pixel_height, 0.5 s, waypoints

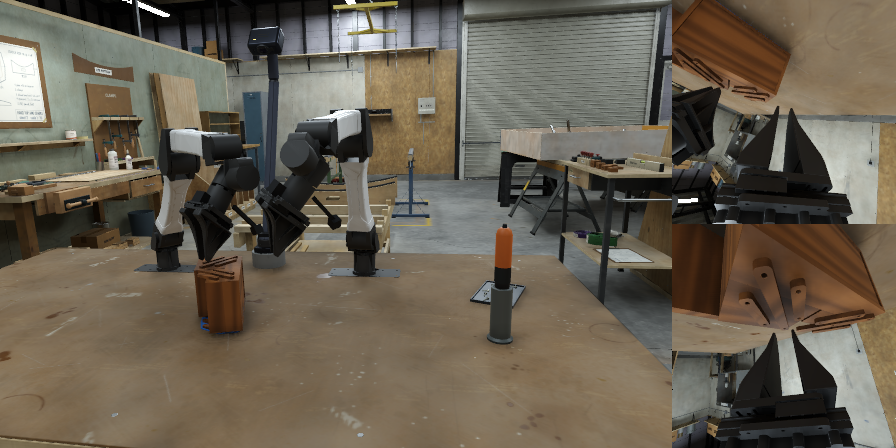R -296 280 1006, -40 78 -49, 79 3 -61, 20. L -127 248 922, -62 77 -17, 46 17 -87, 14. Camera 419, -1 21 98, 100 3 0

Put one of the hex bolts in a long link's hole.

R191239174517459488500 L331253150510455490500
